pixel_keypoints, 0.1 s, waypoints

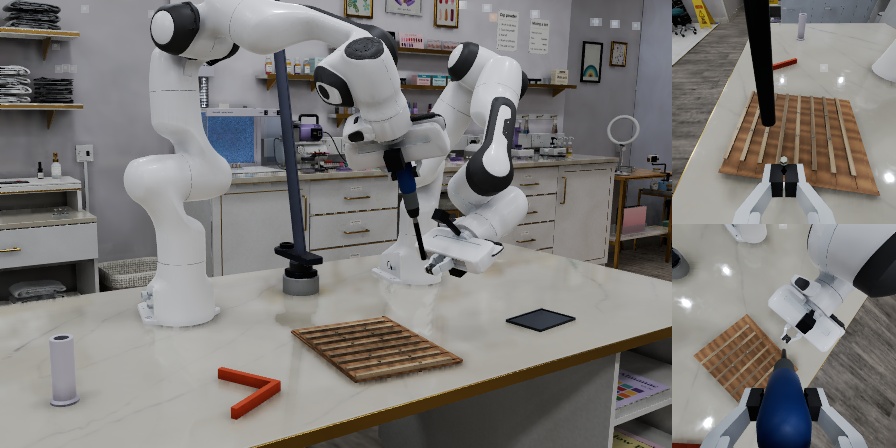R 137 -103 1369, 31 73 61, 94 -13 -32, 34. L 208 96 1467, -75 53 -40, -55 -15 82, 2. Camera 509, 1 -98 -17

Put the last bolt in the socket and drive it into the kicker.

R551351509562423505571421513 L633522500591565502600569499
